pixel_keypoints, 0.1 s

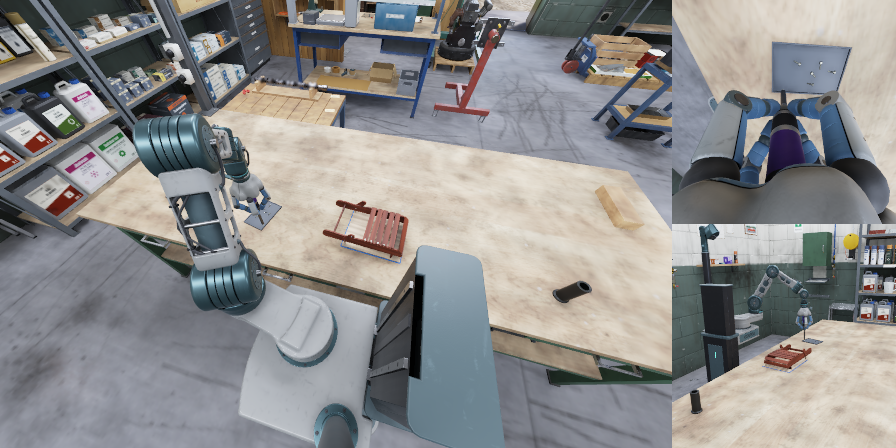R -307 -62 858, 0 57 82, 93 -29 21, 20, tips 0 -20 155, 20 0 156, 0 19 156, -20 0 154. Base. Head -75 54. Camera 778, 0 -59 -81

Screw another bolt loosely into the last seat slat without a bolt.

R409441500416476503423473498t500526484i462489472m501475485r537490472 B500500500
